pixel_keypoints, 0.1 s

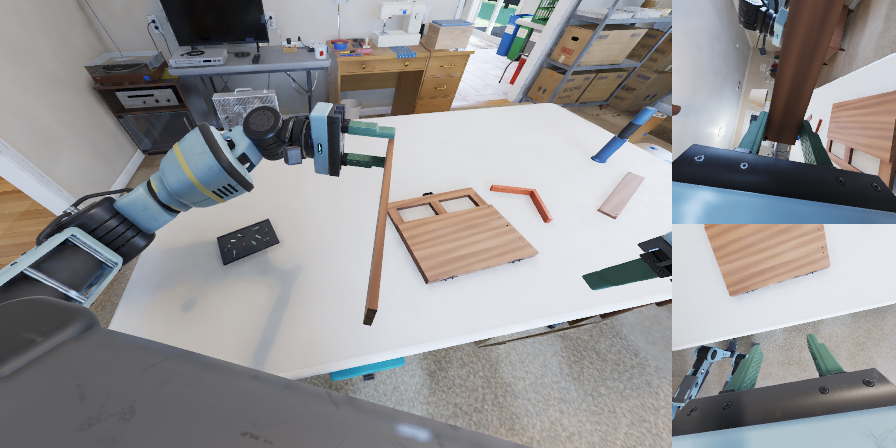R 367 64 285, 4 47 88, 98 -20 6, 62. L 82 -127 377, 98 16 -14, 0 64 77, 44. Base. Head 13 50. Camera 1262, 0 -64 -77

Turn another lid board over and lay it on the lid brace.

R901512500 L479374500545406490550363511 B500496549
